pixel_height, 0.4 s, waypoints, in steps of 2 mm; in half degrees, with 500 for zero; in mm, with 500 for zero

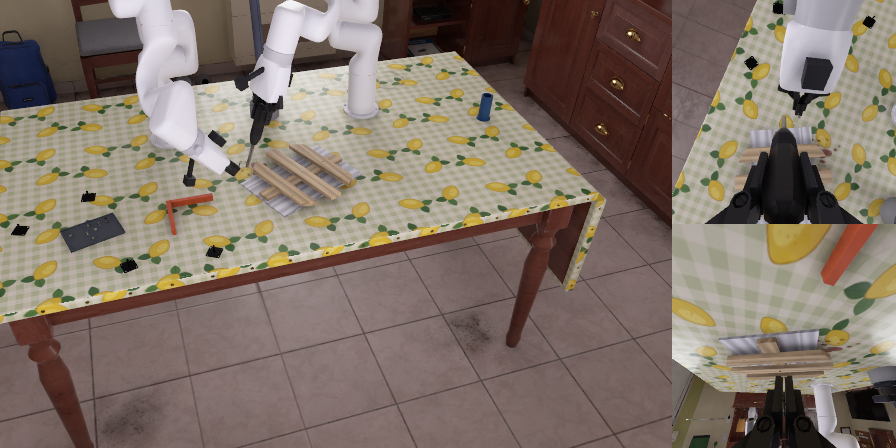R -264 1076 1487, 53 77 36, -57 0 83, 2. L -171 914 1510, -28 94 -19, -64 -3 77, 31. Camera 1961, 2 65 76, 100 -3 0

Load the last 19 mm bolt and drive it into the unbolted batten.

R231167442497512499498 L261112524500501501469
